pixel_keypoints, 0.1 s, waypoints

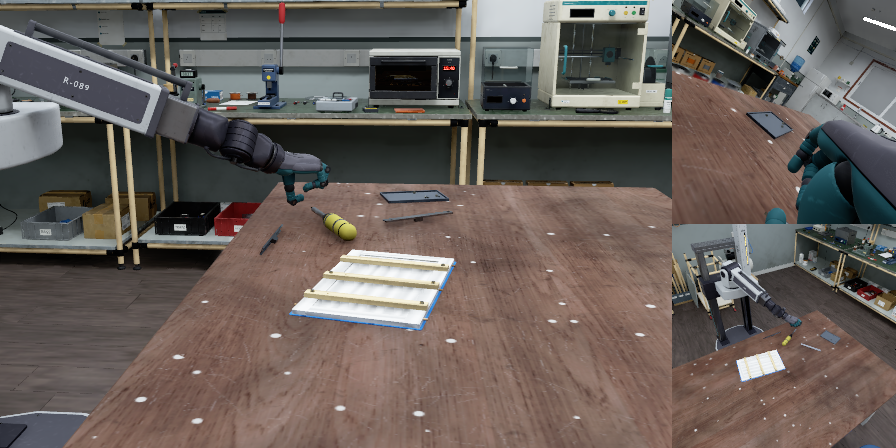R -51 -61 1622, 30 81 50, 82 -49 30, 20, tips 17 21 105, 17 75 105, 6 36 87, -9 32 78, -18 32 70. Base. Camera 1165, 0 -97 -26

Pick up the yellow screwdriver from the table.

R466380496471460491487450492t500500500i500500500m500500500r500500499l500500500 B500500500
